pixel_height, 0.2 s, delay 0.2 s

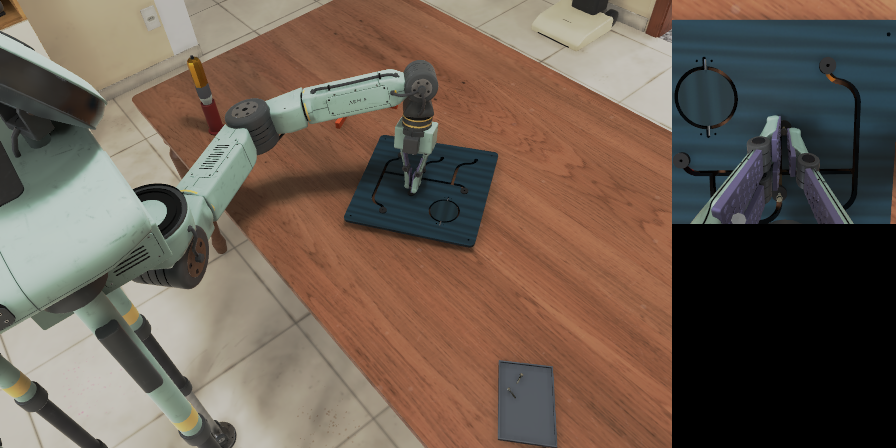R 72 960 932, -9 98 -20, -93 -1 36, 6. Base. Camera 1014, -8 76 65, 99 11 0

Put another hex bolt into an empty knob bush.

R411181050500500500494
